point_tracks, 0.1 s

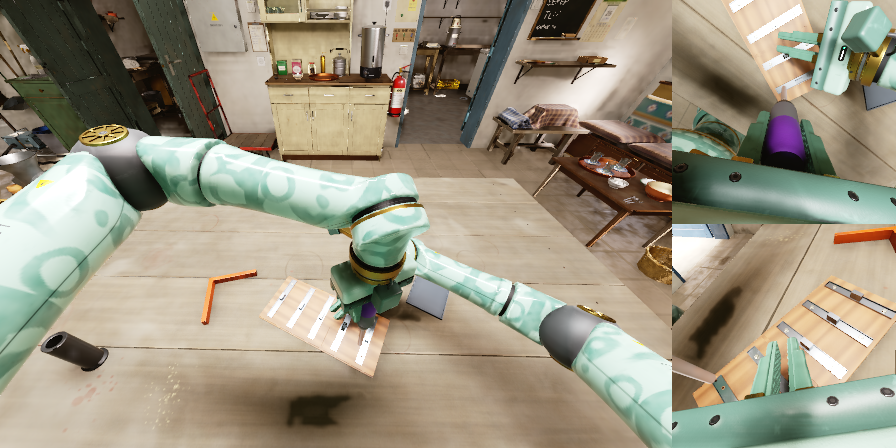R 3 207 532, -73 67 11, -47 -63 62, 10. L 52 143 379, 0 73 68, 91 -28 30, 33. Base. Camera 1339, 0 -73 -68
0: (374.6, 277.8, 0.519)
1: (339.5, 315.7, 0.523)
2: (333.5, 304.8, 0.541)
10: (373.7, 264.2, 0.297)
11: (379.1, 301.3, 0.387)
12: (351.5, 313.8, 0.371)
base: (0.000, 0.000, 0.000)

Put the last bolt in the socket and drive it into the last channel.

0: (363.3, 278.0, 0.525)
1: (335.9, 319.0, 0.538)
2: (329.2, 309.0, 0.556)
10: (376.6, 278.6, 0.302)
11: (379.0, 313.3, 0.390)
12: (357.0, 323.6, 0.377)
